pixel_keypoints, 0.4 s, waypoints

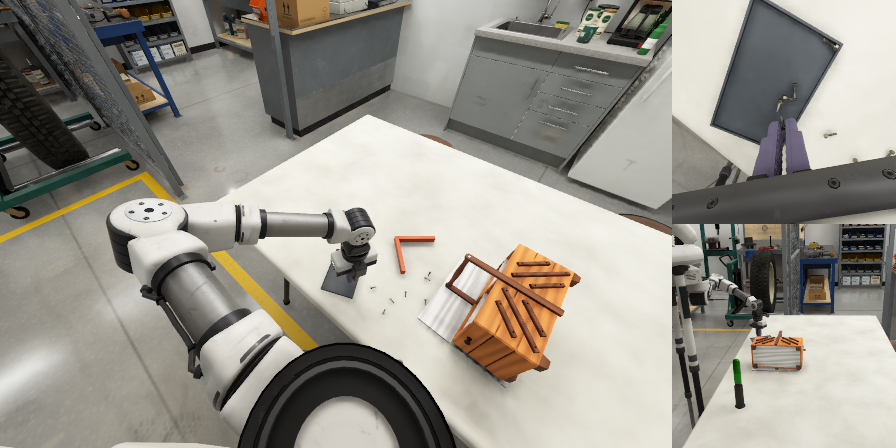R 46 151 722, 0 65 76, 93 -27 23, 6. Base. Head 5 49. Camera 681, 0 -65 -76

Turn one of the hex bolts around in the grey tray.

R515541498510578502516577495 B500500500
